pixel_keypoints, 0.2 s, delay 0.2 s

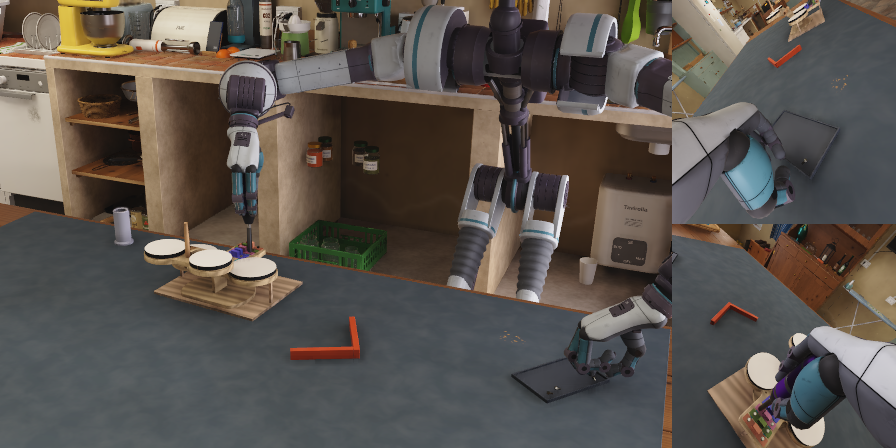R -193 -44 1744, 0 93 37, -11 37 -92, 25, tips 22 36 153, 33 80 154, 9 82 154. L 468 271 1388, -1 93 37, 100 2 -4, 3, tips 24 -41 133, 27 -75 136, 9 -54 93. Base. Camera 1547, 0 -93 -37

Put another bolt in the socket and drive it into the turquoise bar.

R410391500414465496412471504t502527491i499490497m499484493 L771637500766727500756726500t500500501m500500500 B500500500
